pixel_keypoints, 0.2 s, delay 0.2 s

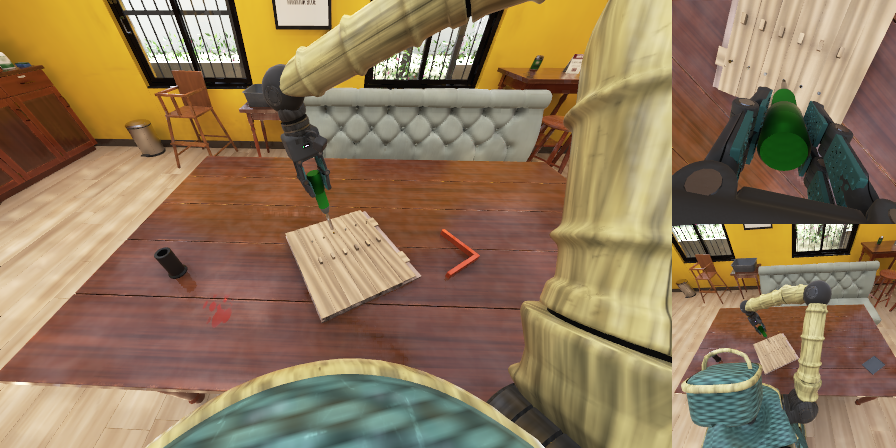R -53 -108 610, 24 73 65, -86 46 -20, 36. Base. Camera 549, 0 -72 -69

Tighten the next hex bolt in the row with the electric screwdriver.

R466379500484440493477444508 B500500500
